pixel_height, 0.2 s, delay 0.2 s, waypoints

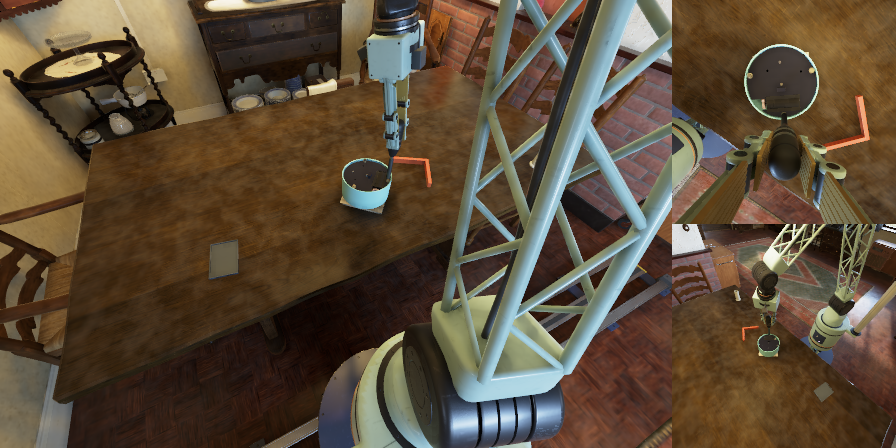R 162 426 631, 16 98 -9, 52 -1 85, 36. Base. Camera 670, 0 79 61, 100 0 0

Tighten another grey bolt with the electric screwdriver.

R387120263500500500491 B500500500
